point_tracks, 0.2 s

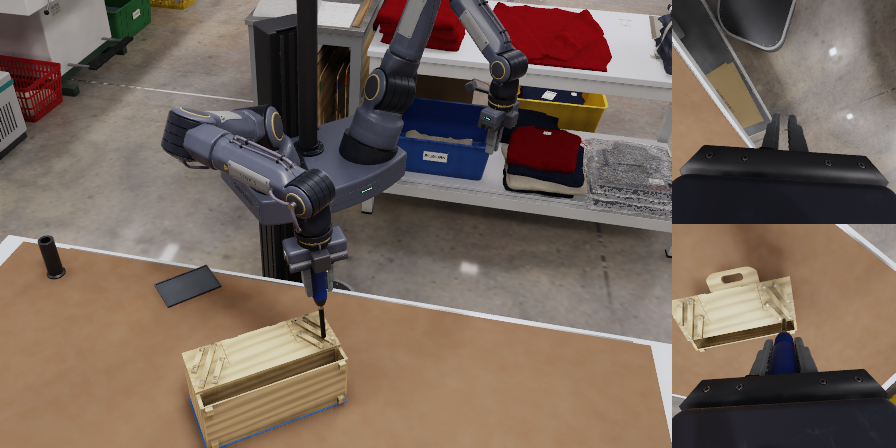R -33 121 1259, 5 78 63, 94 -24 22, 30. L 402 -197 1681, -3 79 61, 67 -44 60, 11. Base. Camera 1186, 2 -79 -62
0: (313.3, 238.3, 1.183)
1: (305.5, 289.0, 1.253)
2: (330.0, 282.2, 1.264)
10: (499.6, 104.7, 1.607)
11: (494.2, 144.4, 1.690)
12: (487.8, 148.9, 1.672)
base: (0.000, 0.000, 0.000)

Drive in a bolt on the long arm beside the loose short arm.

0: (304.9, 238.9, 1.187)
1: (311.4, 286.8, 1.261)
2: (321.3, 283.3, 1.264)
10: (499.4, 104.8, 1.607)
11: (494.0, 144.5, 1.690)
12: (487.6, 148.9, 1.671)
